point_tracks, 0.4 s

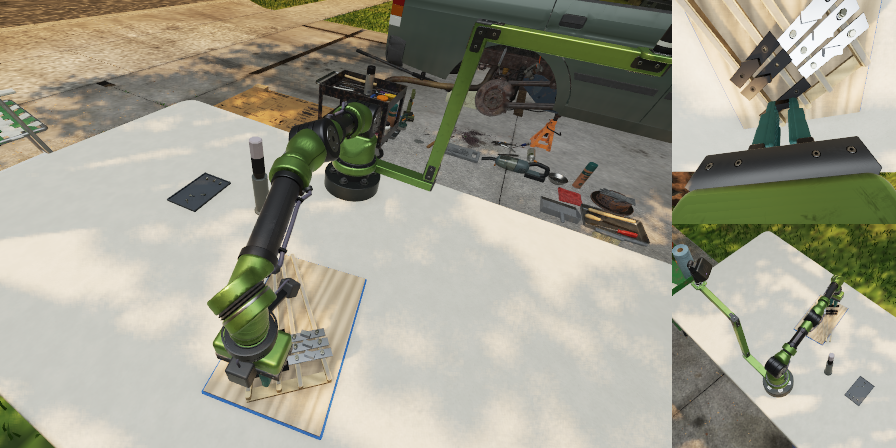R -122 240 486, -8 71 70, 95 27 -16, 17. Camera 562, 8 -72 -69
0: (251.5, 338.4, 0.403)
1: (249.3, 367.6, 0.489)
2: (270.0, 375.4, 0.483)

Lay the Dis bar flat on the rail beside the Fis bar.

0: (251.6, 338.7, 0.404)
1: (245.2, 366.3, 0.491)
2: (274.3, 377.2, 0.483)
